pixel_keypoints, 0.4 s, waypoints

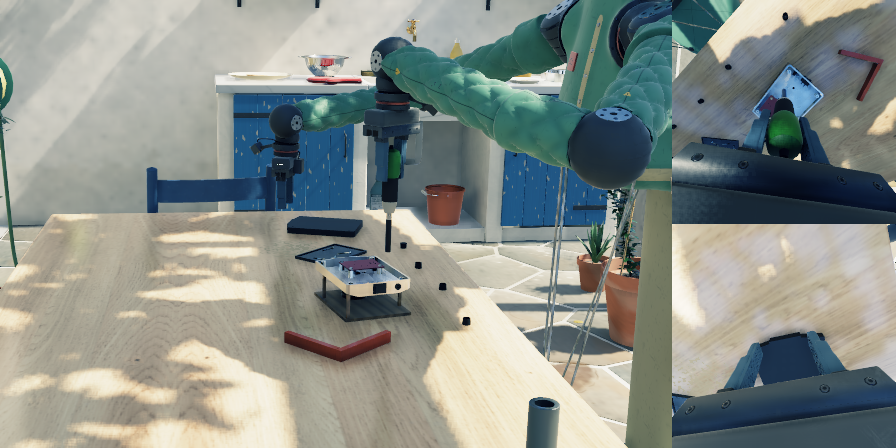R -131 -58 2469, -2 97 24, 20 -23 95, 62. L 102 -95 1796, -2 97 23, -68 15 -72, 37. Camera 593, 2 -97 -24

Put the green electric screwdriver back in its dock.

R449397500445470500453460500 L583331410577436418584434404
